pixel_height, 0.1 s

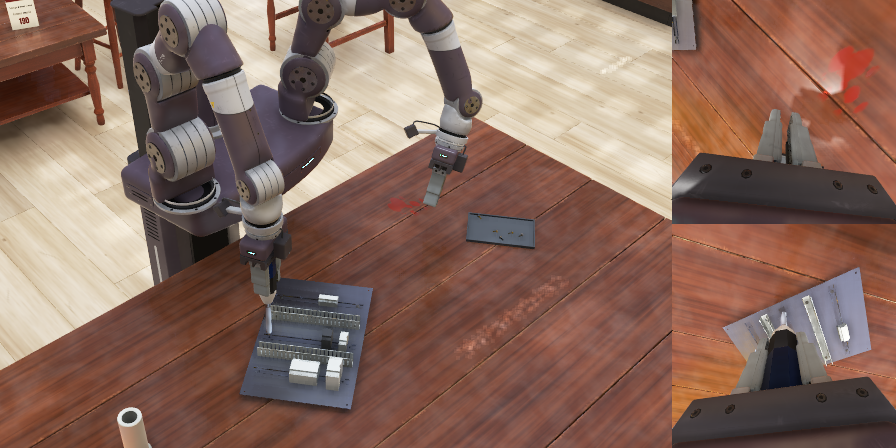R -118 1061 1120, 1 100 0, 38 0 93, 33. L 216 1146 1472, -26 90 -36, 25 42 87, 12. Base. Camera 1218, 0 64 77, 100 -1 0

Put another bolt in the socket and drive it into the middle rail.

R266280157500500500468 L433199070497518493500 B500500500
